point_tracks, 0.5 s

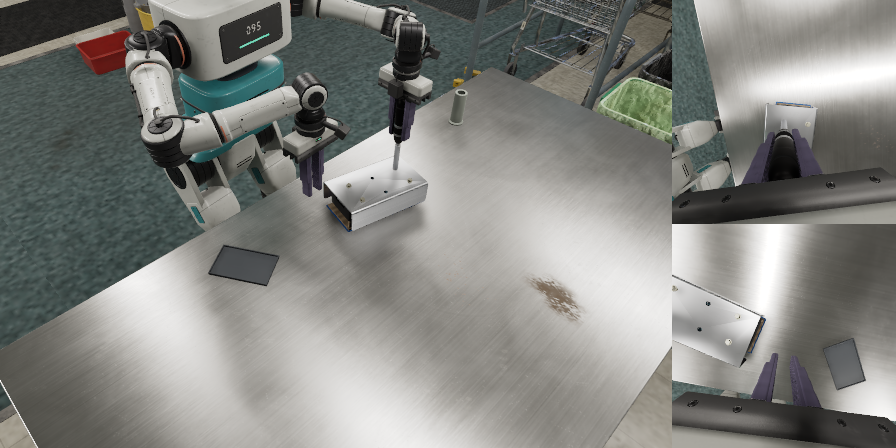R -57 -88 1272, -1 71 70, -68 51 -52, 22. L 164 -237 1370, -1 71 71, 70 51 -50, 31. Base. Camera 1745, 1 -71 -70
0: (310.2, 145.5, 1.188)
1: (317.6, 182.2, 1.283)
2: (305.1, 190.5, 1.261)
10: (403.1, 90.0, 1.285)
11: (406.0, 135.2, 1.357)
12: (391.1, 126.9, 1.382)
base: (0.000, 0.000, 0.000)

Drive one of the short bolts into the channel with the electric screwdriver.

0: (310.5, 145.7, 1.188)
1: (317.8, 182.3, 1.284)
2: (305.3, 190.6, 1.261)
10: (402.9, 92.3, 1.290)
11: (403.2, 135.9, 1.366)
12: (393.2, 130.3, 1.383)
